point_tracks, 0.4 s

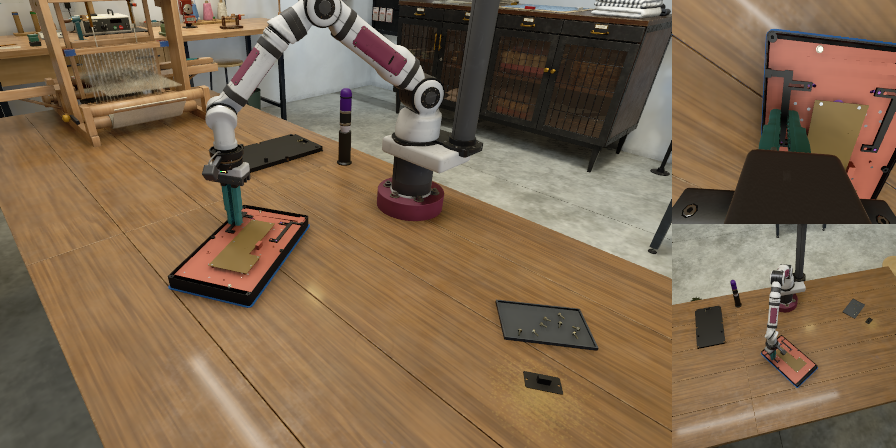R -232 -11 986, -1 86 52, 96 16 -24, 7. Camera 538, 1 -86 -52
0: (227.9, 170.0, 0.924)
1: (228.7, 217.1, 0.989)
2: (239.3, 219.0, 0.983)

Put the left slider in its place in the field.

0: (228.9, 170.9, 0.927)
1: (230.9, 218.0, 0.991)
2: (238.7, 219.5, 0.986)
